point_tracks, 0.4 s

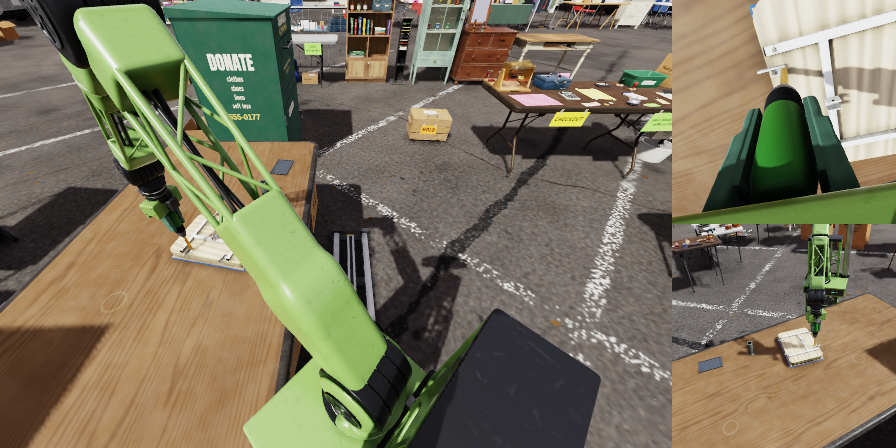R -546 9 875, 0 71 71, 20 -69 69, 33. Base. Camera 790, 0 -71 -71
0: (160.2, 198.7, 0.790)
1: (172.0, 231.1, 0.856)
2: (181.7, 220.4, 0.893)
base: (0.000, 0.000, 0.000)

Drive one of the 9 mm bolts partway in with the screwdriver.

0: (160.2, 199.0, 0.789)
1: (175.1, 228.1, 0.867)
2: (178.9, 224.0, 0.881)
